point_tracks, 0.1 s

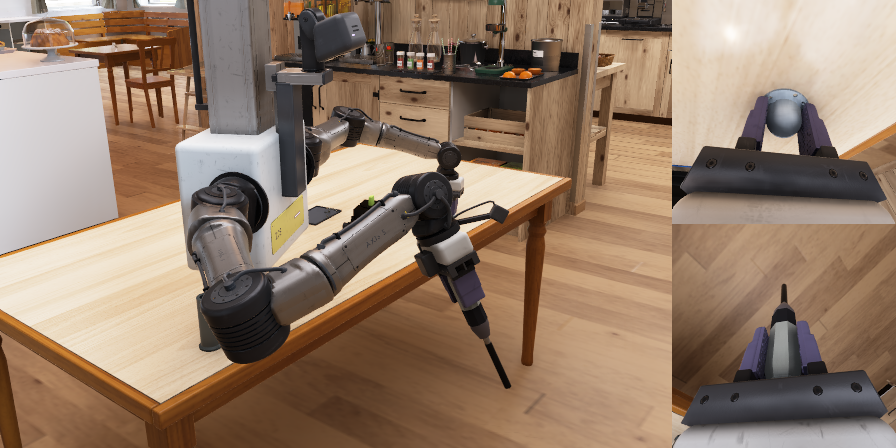R 207 110 1119, 43 88 20, 27 8 -96, 30. L 342 -45 2187, 2 94 34, 92 11 -37, 37. Base. Camera 733, -3 -94 -34
0: (434.4, 225.9, 1.095)
1: (458.0, 289.5, 1.143)
2: (472.2, 295.1, 1.095)
10: (446.4, 171.4, 2.146)
11: (454.2, 209.5, 2.177)
12: (436.3, 207.7, 2.198)
base: (0.000, 0.000, 0.000)

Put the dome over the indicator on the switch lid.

0: (434.3, 225.4, 1.095)
1: (462.2, 290.6, 1.128)
2: (467.8, 292.8, 1.109)
10: (446.5, 171.4, 2.145)
11: (452.6, 209.5, 2.178)
12: (438.1, 207.9, 2.195)
